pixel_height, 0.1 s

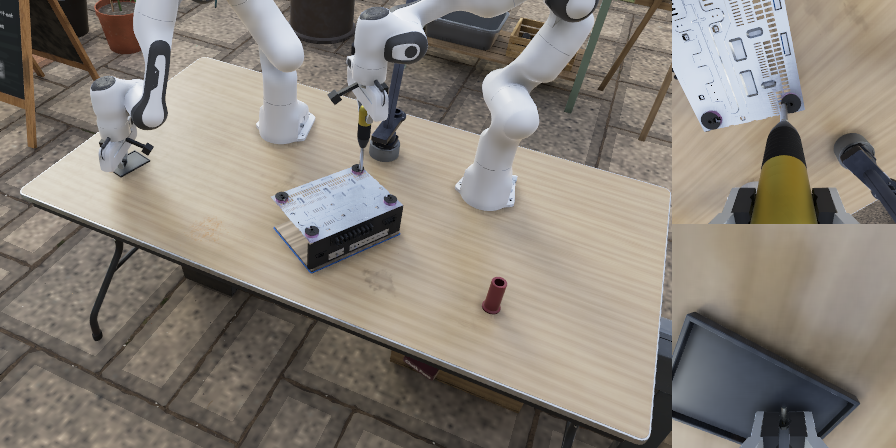R -611 1194 1542, 0 100 1, -14 1 -99, 6. L 124 904 1425, 0 100 0, -34 0 94, 37. Camera 1215, 3 68 73, 100 -5 0

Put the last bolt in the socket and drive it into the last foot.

R122162018500500500498 L365109321500500500463
